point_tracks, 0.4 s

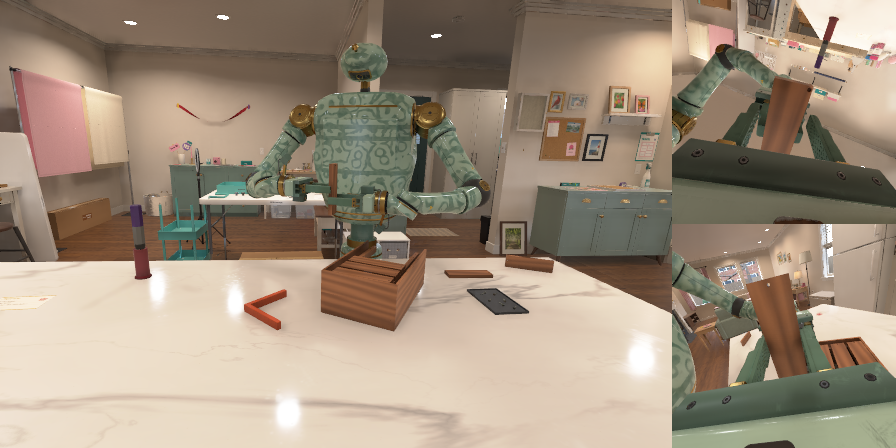R -19 -105 1003, 95 10 -28, -30 22 -93, 43. L 0 -74 1005, -95 -9 29, -30 22 -93, 64. Base. Camera 417, 2 -97 -23
0: (291.3, 184.9, 1.037)
1: (331.7, 186.4, 1.032)
2: (325.0, 188.9, 0.974)
10: (374.9, 201.0, 0.970)
11: (330.6, 200.2, 0.966)
12: (339.1, 196.0, 1.043)
base: (0.000, 0.000, 0.000)

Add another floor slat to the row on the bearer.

0: (291.3, 184.9, 1.037)
1: (331.2, 186.5, 1.027)
2: (325.6, 188.5, 0.978)
10: (383.8, 201.9, 0.962)
11: (339.1, 201.1, 0.958)
12: (347.1, 196.8, 1.035)
